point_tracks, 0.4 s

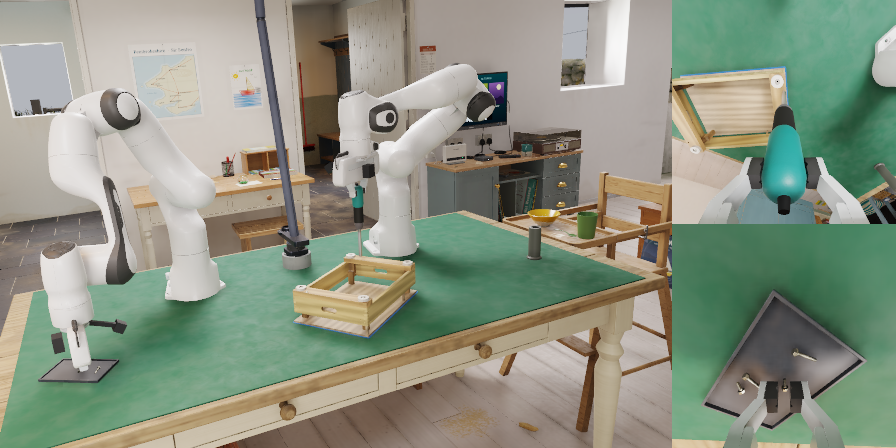R -591 323 1304, 6 96 27, 47 21 -86, 10. L 64 -97 1648, 6 96 28, 57 -26 78, 35. Camera 650, -6 -96 -27
0: (71.9, 314.5, 1.271)
1: (81.3, 358.8, 1.317)
2: (82.3, 364.3, 1.291)
10: (354.6, 149.6, 1.615)
11: (361.7, 188.2, 1.669)
12: (351.7, 192.2, 1.627)

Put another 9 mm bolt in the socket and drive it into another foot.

0: (72.2, 314.5, 1.272)
1: (81.6, 359.0, 1.317)
2: (82.6, 364.4, 1.292)
10: (354.6, 150.6, 1.617)
11: (361.0, 189.5, 1.666)
12: (352.9, 192.7, 1.631)
